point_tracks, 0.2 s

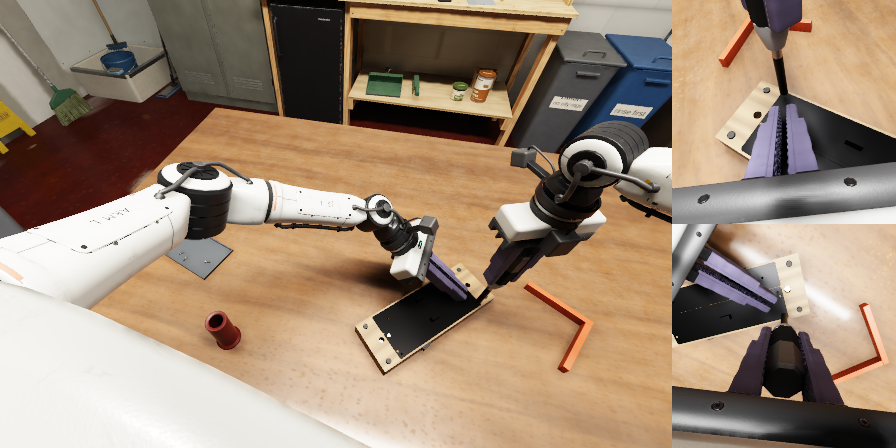R 295 90 528, 0 64 77, 99 -10 9, 30. L 257 141 622, 73 62 27, -38 71 -59, 7. Base. Head 23 50. Camera 612, 0 -64 -77
0: (535.8, 231.4, 0.436)
1: (487.6, 275.0, 0.526)
2: (514.1, 271.7, 0.530)
10: (420.1, 256.6, 0.589)
11: (456.7, 296.1, 0.614)
12: (458.5, 285.0, 0.630)
base: (0.000, 0.000, 0.000)
head: (0.397, 0.874)

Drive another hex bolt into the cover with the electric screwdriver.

0: (535.6, 232.4, 0.438)
1: (490.2, 275.4, 0.528)
2: (511.4, 272.8, 0.531)
10: (419.5, 257.3, 0.591)
11: (455.8, 297.1, 0.615)
12: (457.7, 285.5, 0.632)
head: (0.396, 0.874)
